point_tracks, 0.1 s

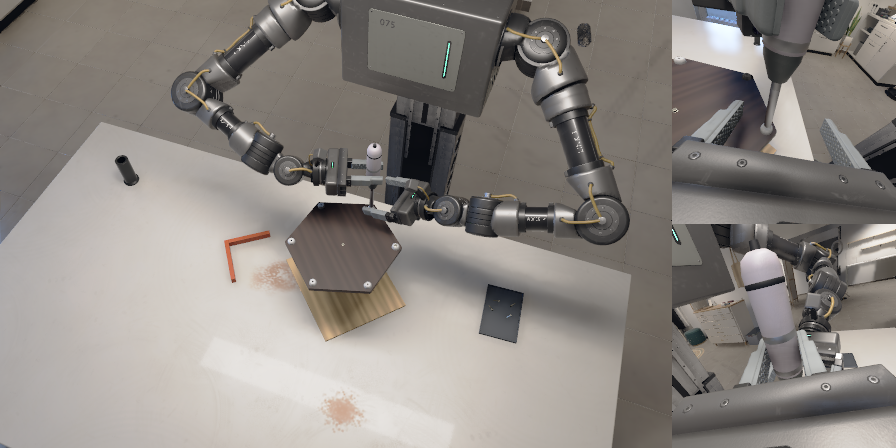R 99 -120 1356, 100 4 -5, -6 83 -56, 34. L 109 -71 1444, -76 -20 62, 55 -70 45, 100. Base. Camera 1402, -3 -56 -83
0: (326.2, 170.5, 1.362)
1: (377.2, 163.2, 1.371)
2: (376.8, 181.0, 1.340)
10: (419.3, 203.4, 1.370)
11: (390.7, 178.8, 1.471)
12: (366.0, 211.4, 1.417)
base: (0.000, 0.000, 0.000)

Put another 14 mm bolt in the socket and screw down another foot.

0: (326.2, 171.1, 1.363)
1: (377.1, 169.3, 1.363)
2: (376.9, 175.9, 1.351)
10: (419.4, 203.4, 1.370)
11: (390.7, 178.8, 1.471)
12: (366.0, 211.4, 1.417)
